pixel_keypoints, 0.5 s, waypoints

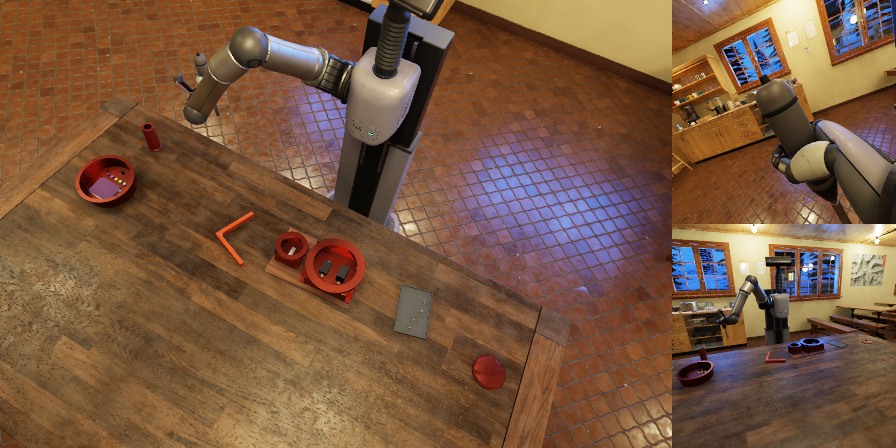R -423 -467 1327, -60 -54 59, 79 -52 33, 0, tips 14 40 101, 18 47 104, 4 47 103, -10 46 101. Base. Camera 1168, 10 -51 -85

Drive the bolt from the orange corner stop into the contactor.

R402321484403296502410296498t503505499i500493497m500499500 B500500500
